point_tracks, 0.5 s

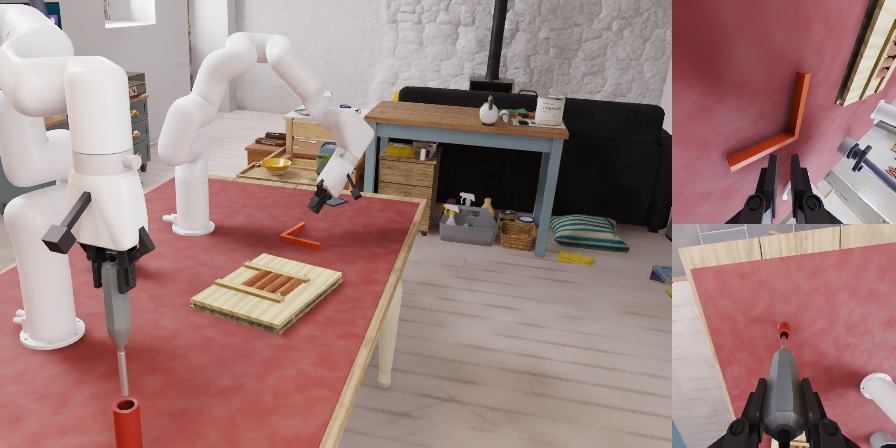R -310 66 888, -4 94 35, -94 -16 32, 33. L -57 -61 1900, -53 84 -12, -27 -30 -91, 13. Camera 713, 4 -94 -35
0: (105.6, 188.6, 0.846)
1: (129.0, 274.0, 0.880)
2: (97.6, 267.1, 0.897)
10: (336.9, 169.4, 1.915)
11: (314.2, 200.9, 1.885)
12: (317.5, 204.6, 1.915)

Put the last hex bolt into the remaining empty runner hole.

0: (105.4, 187.7, 0.845)
1: (124.8, 272.4, 0.881)
2: (101.2, 267.2, 0.894)
10: (343.9, 163.0, 1.985)
11: (320.4, 192.0, 1.955)
12: (326.3, 197.4, 1.978)
